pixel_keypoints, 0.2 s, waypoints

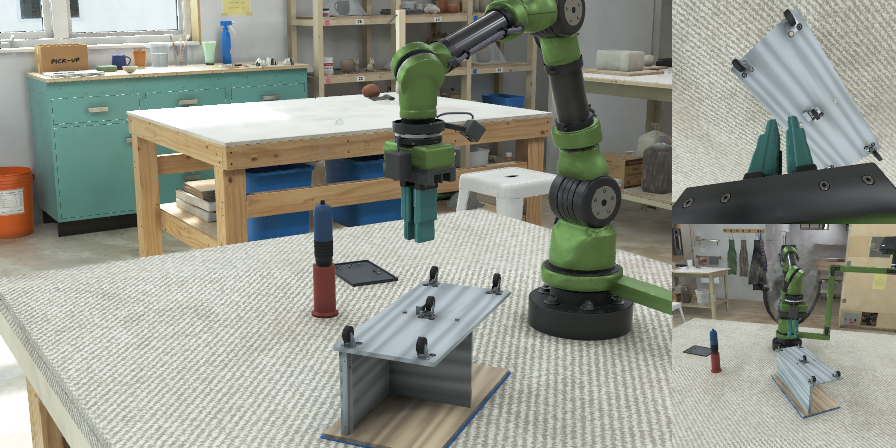R 114 10 1313, 3 97 23, 59 17 -79, 12. Camera 540, -2 -97 -23

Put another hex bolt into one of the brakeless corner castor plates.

R581356534576478535586485534
